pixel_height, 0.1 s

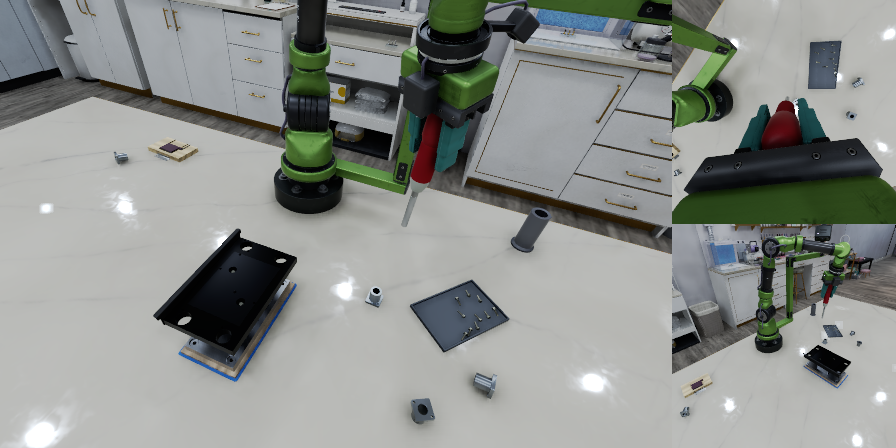R 141 209 390, 16 97 20, 57 8 -82, 38. Camera 500, 4 67 74, 100 -6 0

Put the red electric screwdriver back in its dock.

R466146291501486496462
